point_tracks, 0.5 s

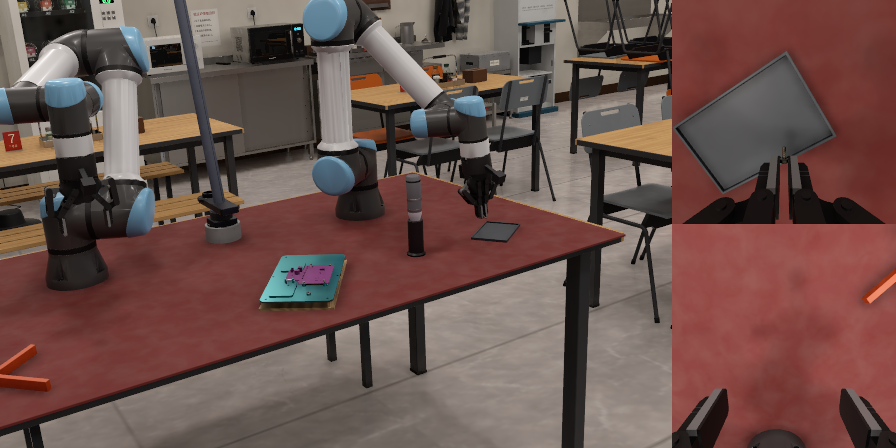R -517 1 1582, 5 95 30, -86 20 -47, 81. L 386 -41 2030, 16 94 31, -84 30 -46, 6. Camera 1427, -6 -95 -30
0: (76.3, 167.2, 1.546)
1: (109.6, 218.9, 1.605)
2: (60.3, 228.5, 1.558)
10: (475.3, 164.2, 1.993)
11: (476.5, 208.9, 2.024)
12: (483.8, 206.1, 2.037)

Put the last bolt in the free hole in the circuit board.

0: (76.1, 167.1, 1.546)
1: (109.5, 218.8, 1.605)
2: (60.2, 228.5, 1.558)
10: (418.9, 161.0, 1.980)
11: (430.8, 202.9, 2.020)
12: (437.7, 199.8, 2.021)
